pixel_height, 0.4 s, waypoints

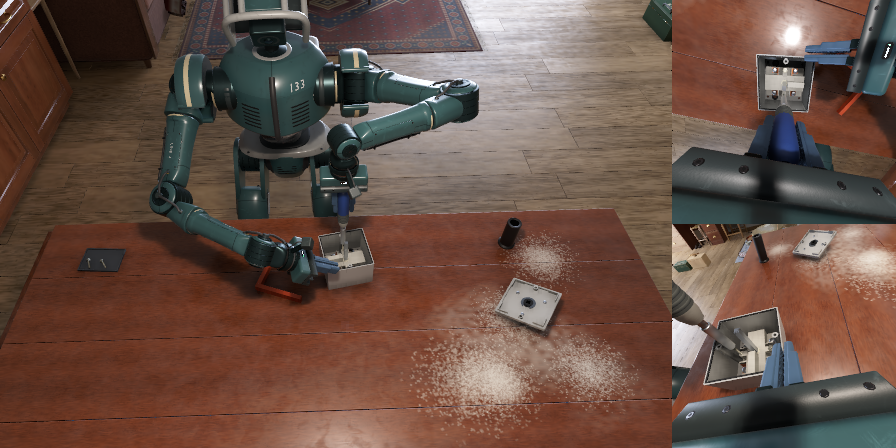R -16 1012 704, 80 57 18, 22 0 -98, 4. L 11 897 809, 0 100 -1, -100 0 -4, 29. Base. Camera 1121, -1 77 64, 100 1 0

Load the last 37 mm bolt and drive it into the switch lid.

R332266109500500500503 L342208216499500500471 B500500500
